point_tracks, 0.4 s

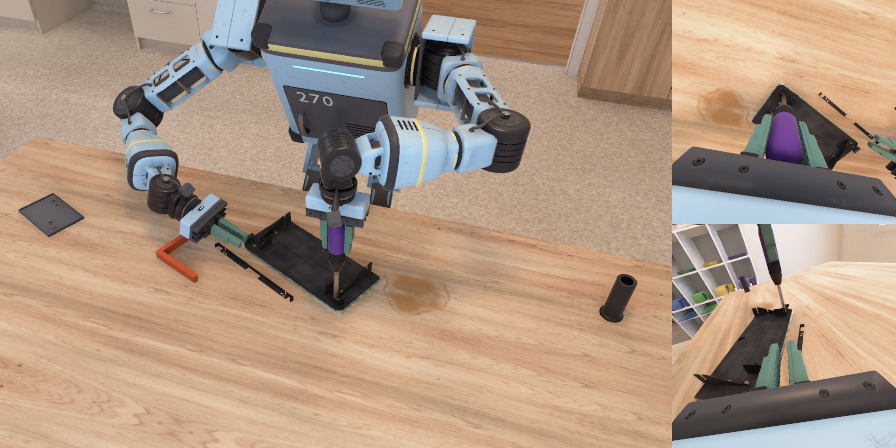R -214 34 1290, 86 49 -17, -46 58 -67, 12. L 2 38 1140, -1 76 65, -95 -21 22, 34. Base. Camera 942, 1 -76 -65
0: (194.3, 211.9, 1.311)
1: (242.4, 234.0, 1.301)
2: (234.2, 242.4, 1.280)
10: (337.0, 194.1, 1.062)
11: (323.0, 239.6, 1.146)
12: (349.4, 245.6, 1.134)
base: (0.000, 0.000, 0.000)

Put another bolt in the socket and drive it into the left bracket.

0: (194.3, 211.8, 1.311)
1: (242.4, 233.9, 1.301)
2: (234.2, 242.4, 1.280)
10: (337.8, 192.9, 1.063)
11: (325.9, 239.4, 1.145)
12: (348.0, 244.3, 1.135)
